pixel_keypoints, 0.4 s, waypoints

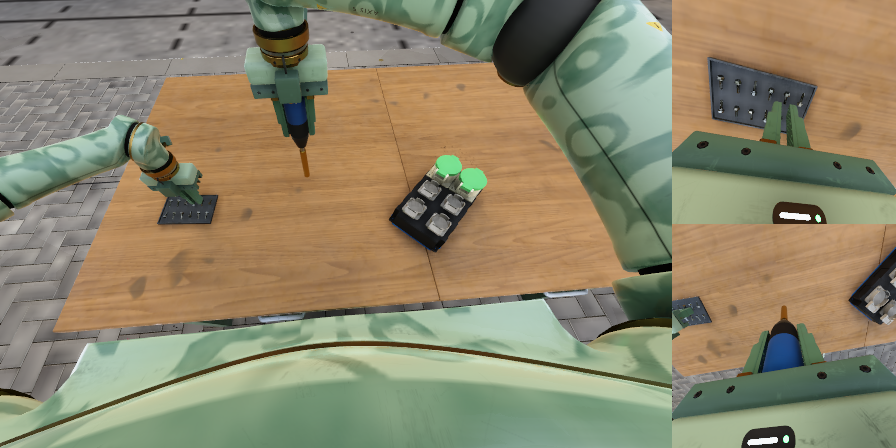R -69 -178 414, 0 46 89, 100 -8 4, 36. L -394 -70 625, 0 45 89, 100 -3 2, 9. Base. Camera 564, 0 -45 -89

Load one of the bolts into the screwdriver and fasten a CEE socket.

R449244496450355498474353497 L338430543371468536358470535 B500500500
